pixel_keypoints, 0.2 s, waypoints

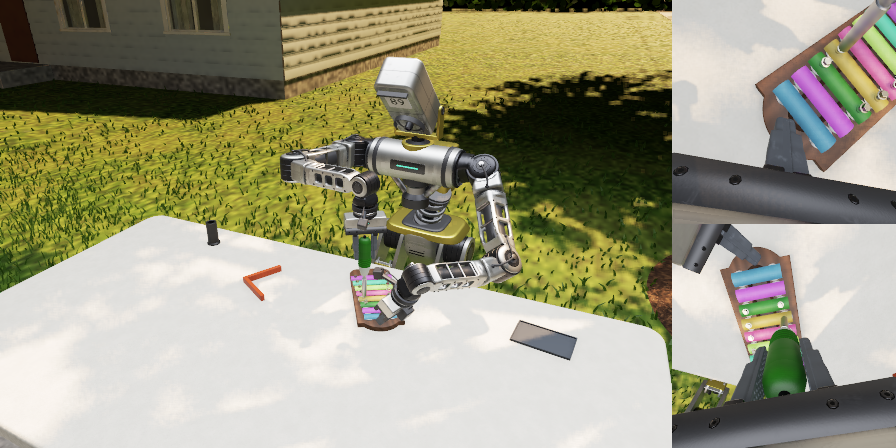R 80 84 1370, 2 90 43, -99 6 -9, 36. L 123 258 1326, -36 60 71, 72 -31 62, 0. Base. Camera 835, -2 -90 -43

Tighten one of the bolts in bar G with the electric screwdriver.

R527486500534543500519544501 L564610501547640501542645501 B500500500
